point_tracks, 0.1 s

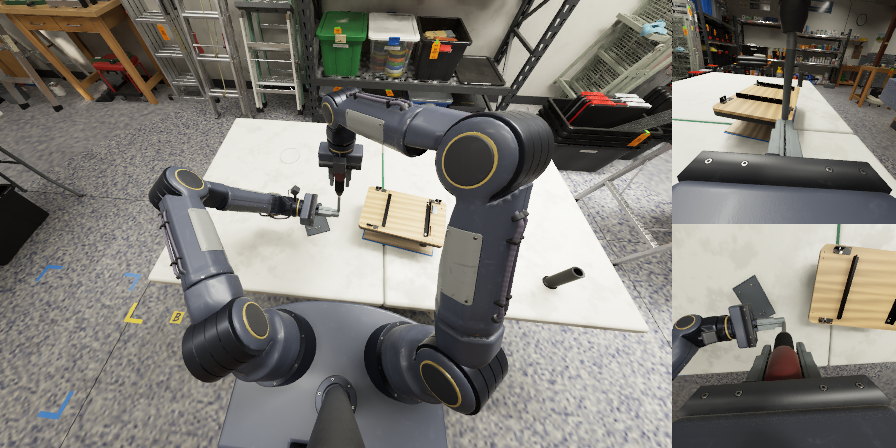R 11 -125 659, -1 53 85, 100 9 -4, 35. L 0 -38 802, 99 14 4, -10 85 -52, 1. Base. Camera 798, 0 -52 -85
0: (340.1, 147.3, 0.557)
1: (329.5, 179.8, 0.660)
2: (348.0, 181.4, 0.658)
10: (301.6, 207.5, 0.798)
11: (334.6, 214.7, 0.797)
12: (335.2, 209.9, 0.808)
base: (0.000, 0.000, 0.000)

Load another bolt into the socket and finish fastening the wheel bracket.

0: (340.0, 148.0, 0.559)
1: (335.3, 180.8, 0.661)
2: (342.2, 181.4, 0.660)
10: (301.6, 207.7, 0.798)
11: (334.5, 216.5, 0.792)
12: (335.5, 208.3, 0.811)
